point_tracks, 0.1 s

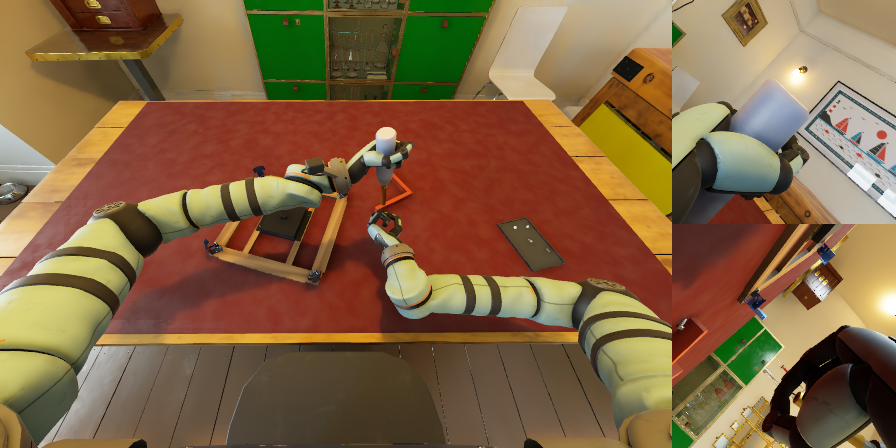R 131 -29 541, 45 -73 52, -89 -34 30, 0, tips 15 35 90, 16 43 91, 5 38 53. L 131 -106 374, 88 29 -37, -41 85 -31, 0, tips 30 -54 86, 16 -28 62, 5 -27 61. Base. Head 0 46. Camera 540, 0 -55 -84
0: (370.8, 250.2, 0.478)
1: (393.2, 212.3, 0.538)
2: (385.2, 209.6, 0.544)
3: (0.015, 0.035, 0.090)
4: (0.016, 0.043, 0.091)
5: (0.005, 0.038, 0.053)
10: (348.4, 147.8, 0.419)
11: (411.4, 164.4, 0.371)
12: (415.0, 155.2, 0.378)
13: (0.030, -0.054, 0.086)
14: (0.016, -0.028, 0.062)
15: (0.005, -0.027, 0.061)
base: (0.000, 0.000, 0.000)
head: (-0.002, 0.802)

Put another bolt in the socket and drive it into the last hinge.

0: (370.8, 250.2, 0.478)
1: (393.2, 212.4, 0.537)
2: (385.2, 209.7, 0.543)
3: (0.015, 0.040, 0.087)
4: (0.017, 0.039, 0.089)
5: (0.005, 0.037, 0.053)
10: (348.1, 147.2, 0.417)
11: (411.4, 164.1, 0.370)
12: (415.1, 154.9, 0.376)
13: (0.028, -0.064, 0.079)
14: (0.017, -0.036, 0.044)
15: (0.005, -0.037, 0.048)
head: (-0.004, 0.802)
